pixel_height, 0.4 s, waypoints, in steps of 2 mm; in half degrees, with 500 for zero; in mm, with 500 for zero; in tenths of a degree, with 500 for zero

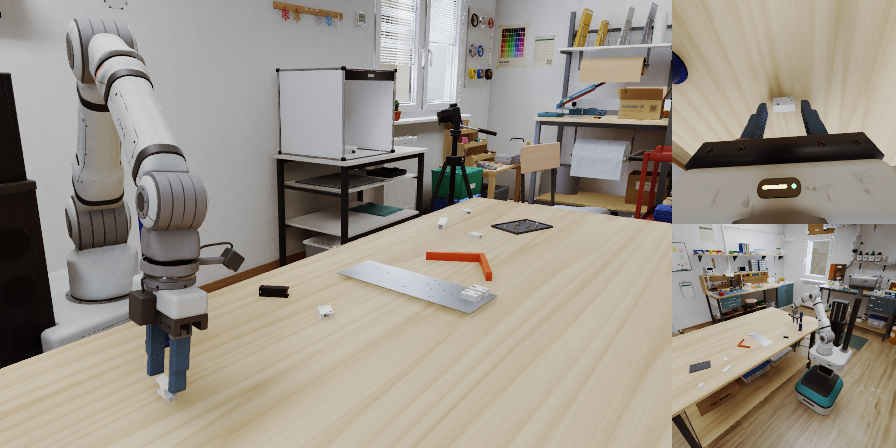R -218 355 597, -9 99 -9, 71 0 -71, 47. Base. Camera 1147, 0 25 97, 100 0 0

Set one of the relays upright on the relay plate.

R159374397538500462500 B500500500
